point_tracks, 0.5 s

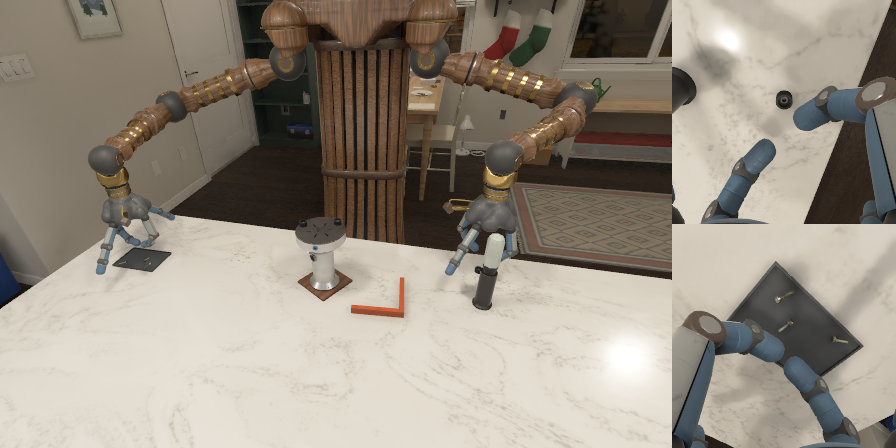R -604 67 1105, 5 85 53, -95 -12 28, 8, tips 0 -14 163, 145 0 158, 0 14 162, -146 0 157. L 406 83 984, 4 85 53, -60 -40 69, 30, tips 0 25 163, 146 0 157, 0 -25 163, -146 0 157. Base. Camera 1434, -5 -85 -53
0: (126.9, 211.3, 1.042)
1: (144.3, 245.3, 1.102)
2: (137.0, 244.1, 1.109)
3: (0.000, -0.014, 0.163)
4: (0.145, 0.000, 0.158)
5: (0.000, 0.014, 0.162)
6: (-0.146, 0.000, 0.157)
10: (489.7, 215.7, 0.920)
11: (473.7, 248.7, 1.001)
12: (489.8, 257.1, 0.967)
13: (0.000, 0.025, 0.163)
14: (0.146, 0.000, 0.157)
15: (0.000, -0.025, 0.163)
16: (-0.146, 0.000, 0.157)
base: (0.000, 0.000, 0.000)

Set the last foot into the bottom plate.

0: (126.9, 211.4, 1.042)
1: (144.3, 245.4, 1.101)
2: (137.0, 244.1, 1.109)
3: (0.000, -0.014, 0.162)
4: (0.146, 0.000, 0.158)
5: (0.000, 0.014, 0.163)
10: (486.4, 226.9, 0.941)
11: (471.0, 258.4, 1.023)
12: (486.6, 266.8, 0.988)
15: (0.000, -0.026, 0.163)
16: (-0.146, 0.000, 0.158)
